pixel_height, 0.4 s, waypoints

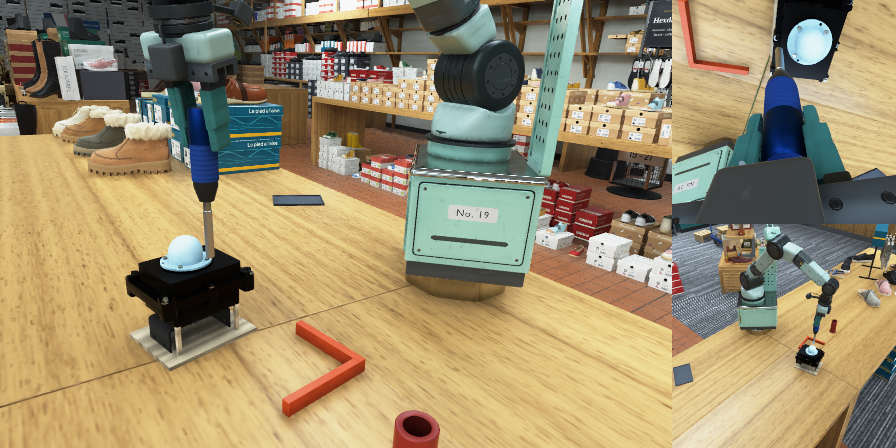R -158 90 583, 8 98 18, -91 0 42, 34. Camera 389, 1 32 95, 100 -4 0

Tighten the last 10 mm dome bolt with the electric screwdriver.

R170141298500500501490
